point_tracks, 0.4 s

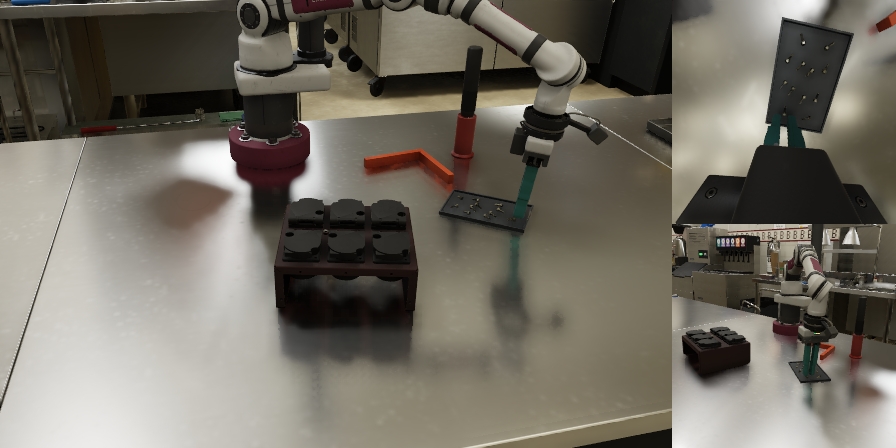R 313 -27 1036, -9 85 52, 33 -46 82, 9. Camera 531, 1 -86 -51
0: (538.1, 142.0, 0.974)
1: (518.7, 210.9, 1.024)
2: (520.0, 203.2, 1.049)

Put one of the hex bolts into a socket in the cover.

0: (537.6, 143.8, 0.975)
1: (518.5, 212.5, 1.025)
2: (519.9, 204.7, 1.050)
